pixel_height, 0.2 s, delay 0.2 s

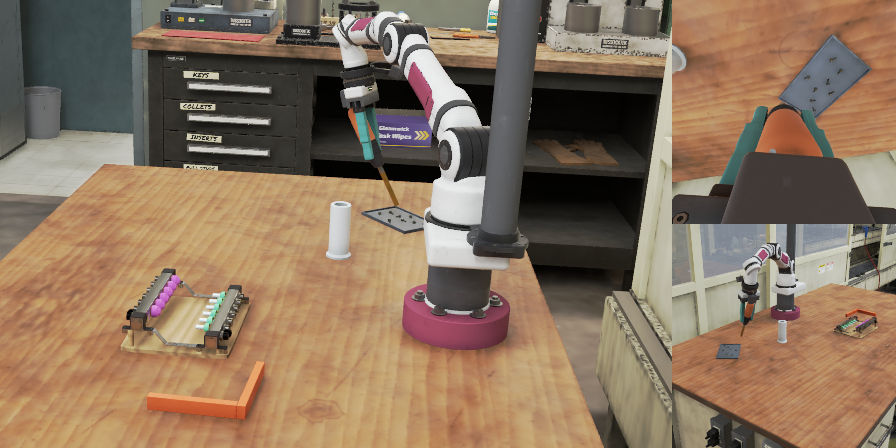R 98 491 1962, 24 97 -10, 41 0 91, 32. Camera 652, 1 31 95, 100 -5 0

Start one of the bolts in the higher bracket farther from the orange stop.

R379150153521512540468
